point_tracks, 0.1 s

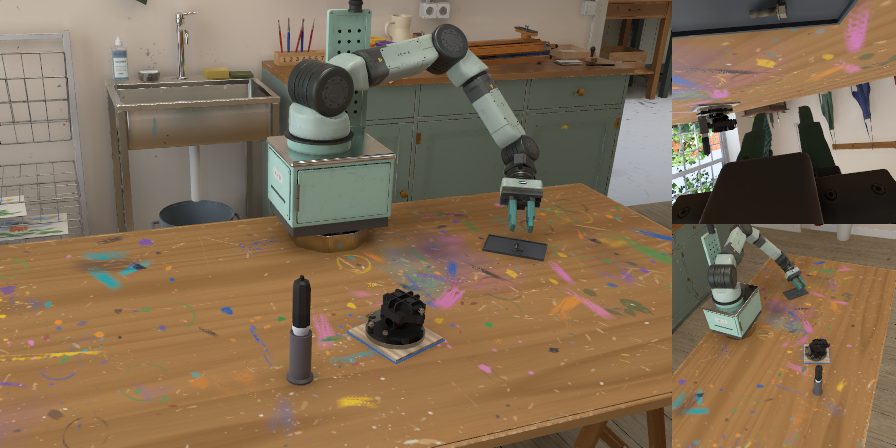R 437 2 1784, -13 81 -58, 99 8 -10, 30. Camera 775, 4 -92 -39
0: (519.9, 184.2, 1.853)
1: (509.9, 223.0, 1.787)
2: (531.4, 224.7, 1.782)

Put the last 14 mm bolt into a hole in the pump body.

0: (522.3, 186.7, 1.903)
1: (508.6, 222.9, 1.837)
2: (529.6, 225.4, 1.828)
